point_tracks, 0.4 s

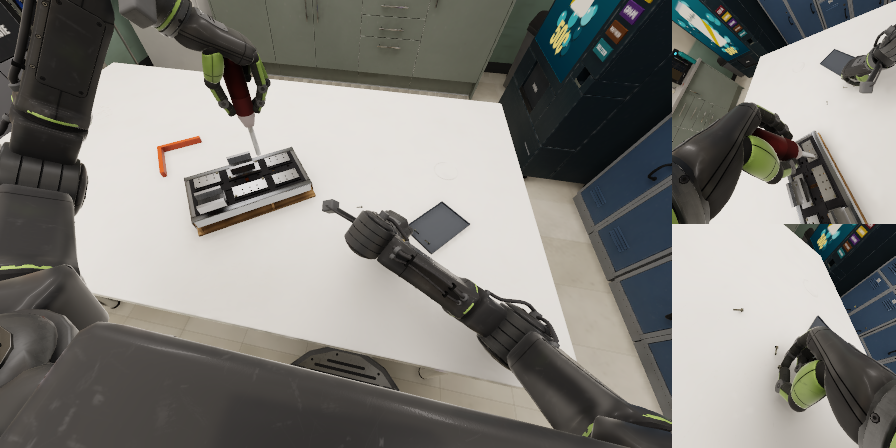R 114 43 633, 2 53 85, 63 -67 40, 0, tips 18 41 105, 19 54 107, 7 45 65, -10 43 58, -22 41 53. L -160 -209 449, -4 56 83, -89 36 -29, 27, tips 15 -22 124, 23 -63 125, 6 -64 126, -10 -43 57, -22 -42 51. Base. Head 12 56. Camera 557, 0 -56 -83
0: (388.1, 213.1, 0.532)
1: (378.5, 243.1, 0.629)
2: (383.0, 237.5, 0.637)
3: (0.018, 0.041, 0.105)
4: (0.019, 0.054, 0.107)
5: (0.007, 0.045, 0.065)
6: (-0.010, 0.043, 0.058)
7: (-0.022, 0.041, 0.053)
10: (222.1, 21.7, 0.350)
11: (231.0, 107.2, 0.442)
12: (257.1, 101.3, 0.456)
13: (0.015, -0.022, 0.124)
14: (0.023, -0.063, 0.125)
15: (0.006, -0.064, 0.126)
16: (-0.010, -0.043, 0.057)
17: (-0.022, -0.042, 0.051)
base: (0.000, 0.000, 0.000)
head: (0.207, 0.971)

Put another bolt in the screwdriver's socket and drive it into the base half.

0: (388.1, 212.3, 0.529)
1: (378.4, 242.5, 0.627)
2: (382.9, 236.9, 0.635)
3: (0.019, 0.045, 0.103)
4: (0.020, 0.050, 0.105)
5: (0.007, 0.045, 0.063)
6: (-0.010, 0.043, 0.056)
7: (-0.022, 0.042, 0.051)
10: (221.9, 21.0, 0.349)
11: (235.0, 105.9, 0.444)
12: (253.0, 101.8, 0.453)
13: (0.015, -0.037, 0.121)
14: (0.023, -0.056, 0.123)
15: (0.006, -0.058, 0.123)
16: (-0.010, -0.042, 0.056)
17: (-0.021, -0.041, 0.051)
